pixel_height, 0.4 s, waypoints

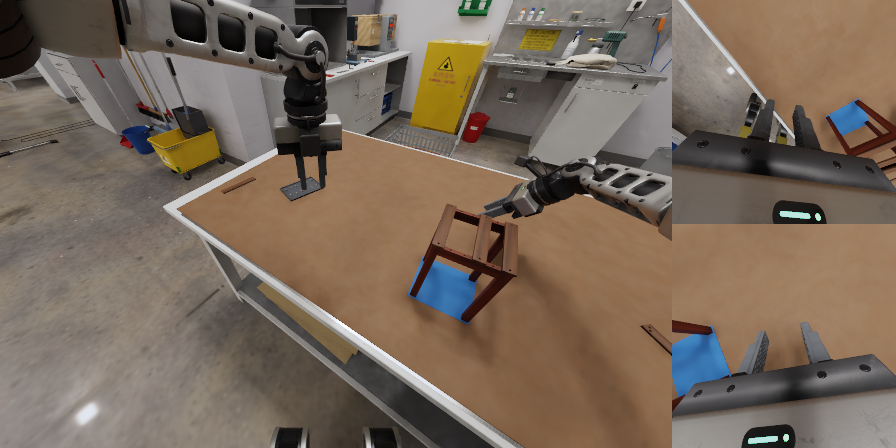R 431 420 485, -41 82 40, 70 0 72, 46. L -47 256 389, 1 100 0, 99 -1 16, 27. Base. Head 0 44. Camera 524, 0 70 72, 100 0 0

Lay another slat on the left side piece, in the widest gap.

R510220104500510501500 L333180268500509500500 B500500513 E499497
